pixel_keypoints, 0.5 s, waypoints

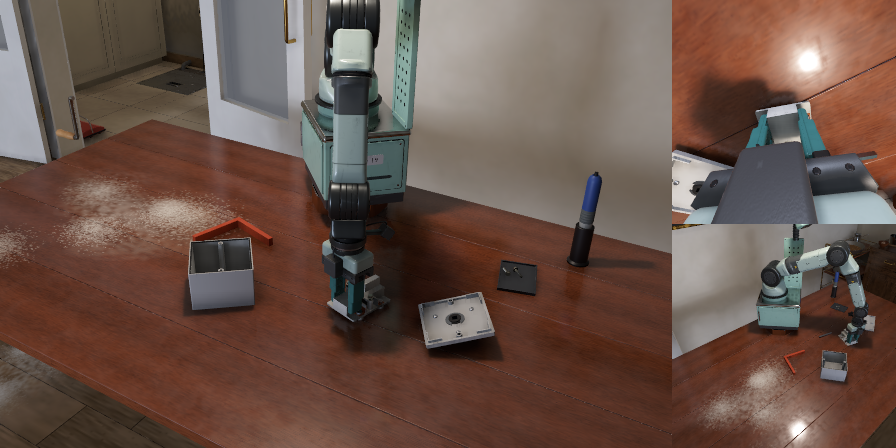R 20 150 1347, -1 87 50, -66 -38 64, 39. Camera 820, 1 -87 -49

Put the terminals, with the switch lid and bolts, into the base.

R506513489513600491496583487
